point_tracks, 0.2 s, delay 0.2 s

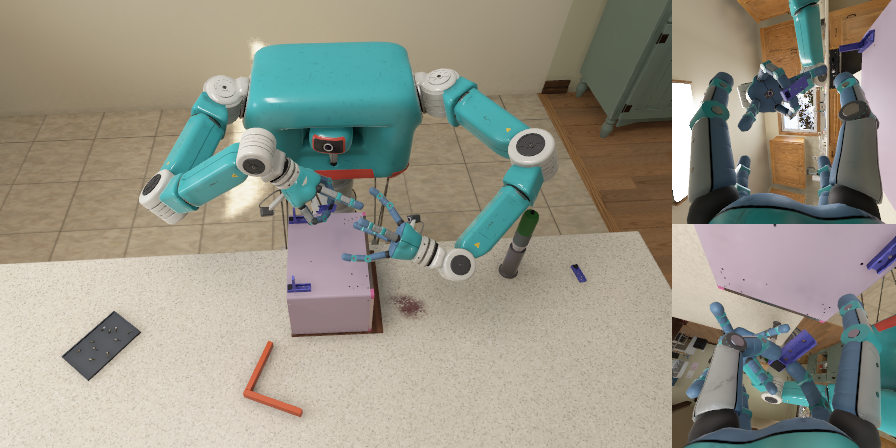R -11 -31 1091, 64 48 60, 30 -88 37, 12, tips 0 -13 111, 75 0 122, 0 12 111, -82 0 120. L 51 1 1067, -92 -39 -1, -3 4 100, 126, tips 0 73 123, 73 0 123, 0 -73 123, -73 0 123. Base. Camera 1088, -1 -65 -76
0: (290.5, 178.0, 1.018)
1: (327.7, 214.8, 1.085)
2: (332.2, 201.7, 1.097)
3: (0.000, -0.013, 0.111)
4: (0.075, 0.000, 0.122)
5: (0.000, 0.012, 0.111)
6: (-0.082, 0.000, 0.120)
10: (413.3, 246.2, 1.069)
11: (357.0, 224.9, 1.140)
12: (362.7, 222.1, 0.995)
13: (0.000, 0.073, 0.123)
14: (0.073, 0.000, 0.123)
15: (0.000, -0.073, 0.123)
16: (-0.073, 0.000, 0.123)
base: (0.000, 0.000, 0.000)

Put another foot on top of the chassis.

0: (299.8, 180.9, 1.023)
1: (341.2, 212.7, 1.086)
2: (341.6, 205.0, 1.097)
3: (0.000, -0.007, 0.108)
5: (0.000, 0.002, 0.105)
6: (-0.085, 0.000, 0.117)
10: (413.3, 246.2, 1.069)
11: (357.0, 224.9, 1.140)
12: (362.8, 222.1, 0.995)
15: (0.000, -0.073, 0.124)
